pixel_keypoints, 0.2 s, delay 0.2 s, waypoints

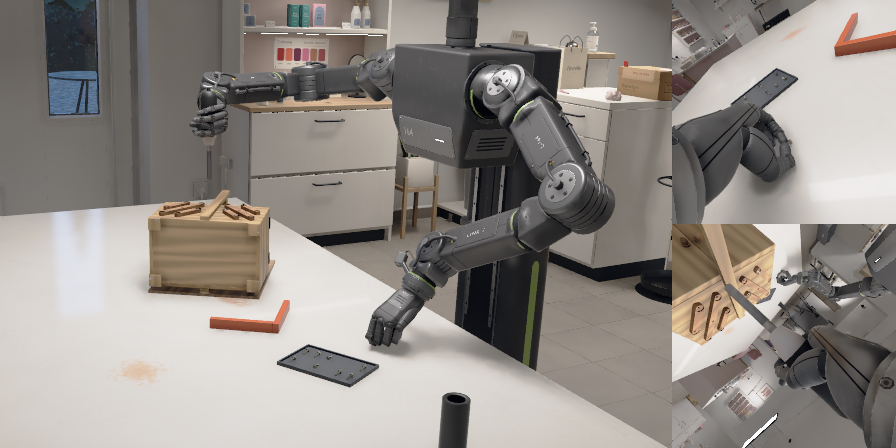R -302 -202 1862, -54 36 -76, 83 37 -41, 0, tips 14 41 101, 18 46 104, 4 29 99, -11 39 103, -23 39 91. L 81 224 1599, -20 90 40, 68 -16 71, 0, tips 15 -33 89, 16 -45 90, 6 -36 59, -8 -34 53, -18 -33 48. Base. Camera 622, 4 -97 -26

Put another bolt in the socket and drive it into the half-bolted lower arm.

R395335500356356500363361500t505516492i498482491m500498499l500498499 L557597500547677501538683499t500498500i500503499m500499496r500499498l500499497 B500500500
